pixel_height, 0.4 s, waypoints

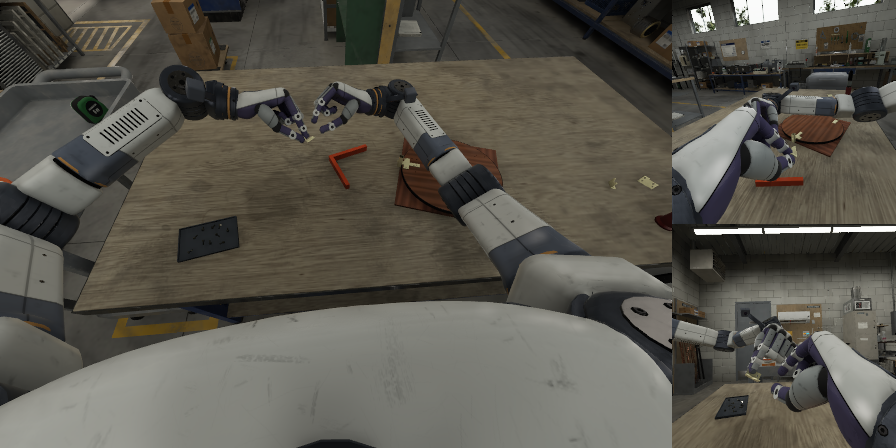R -37 343 471, -68 39 -62, -65 -71 27, 4, tips 15 33 124, 16 61 126, 6 43 74, -10 40 66, -21 39 59. L -75 334 418, 65 71 -28, -69 39 -61, 0, tips 15 -41 124, 16 -52 126, 6 -45 63, -10 -42 56, -22 -41 51. Base. Camera 530, 0 87 50, 100 0 0

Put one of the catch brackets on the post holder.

R320122188500500500500t500499500i500500500m500500500r500500500l500500500 L301134197500499500500t502492497i501508497m500500500r500500500l500500500 B501519473
